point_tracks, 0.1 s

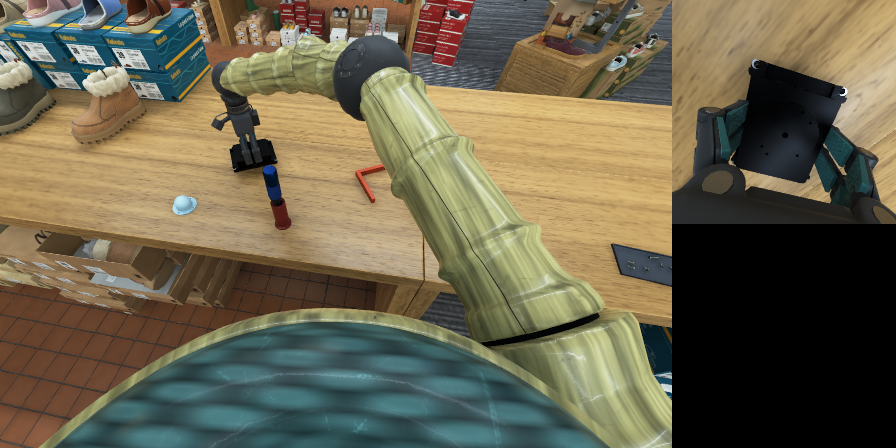R -278 -241 915, 0 59 81, -32 -76 56, 90. Base. Camera 654, 0 -59 -81
0: (240.2, 116.7, 0.818)
1: (253.0, 160.2, 0.884)
2: (247.8, 139.6, 0.945)
base: (0.000, 0.000, 0.000)

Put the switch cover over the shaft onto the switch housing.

0: (240.3, 115.1, 0.813)
1: (252.3, 157.0, 0.884)
2: (248.7, 140.0, 0.935)
